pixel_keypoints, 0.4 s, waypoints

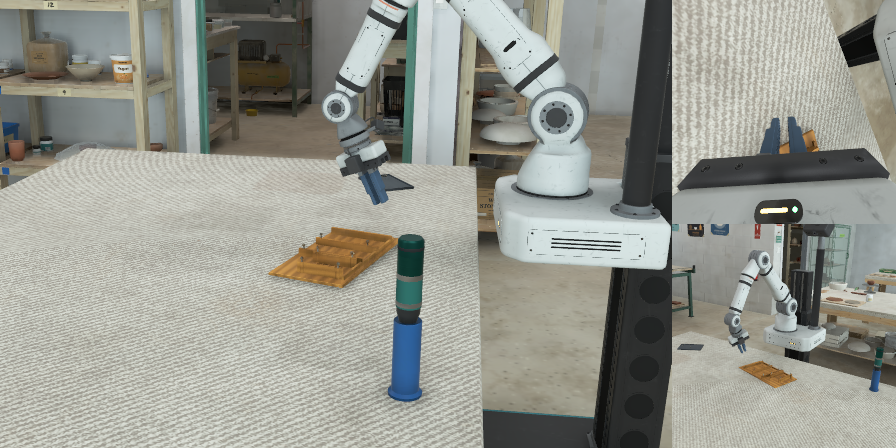R 97 -58 1889, 39 90 19, 73 -18 -66, 11. Base. Camera 1335, 1 -95 -30

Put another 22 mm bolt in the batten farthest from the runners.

R537368589541442567549437566 B500500500
